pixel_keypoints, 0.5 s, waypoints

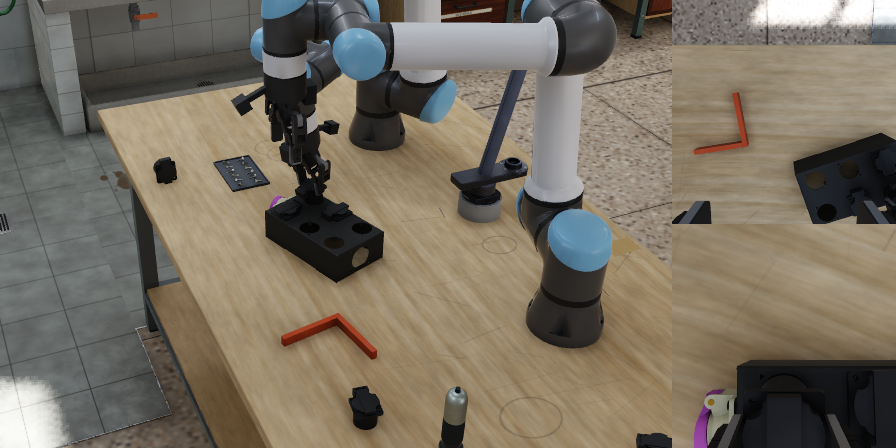R -57 -95 2060, 12 74 66, 69 42 -60, 49. L -91 -142 1695, -2 83 55, -41 -51 76, 85. Camera 1946, 2 -83 -55

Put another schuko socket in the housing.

R475365508467428501484443505 L449292500
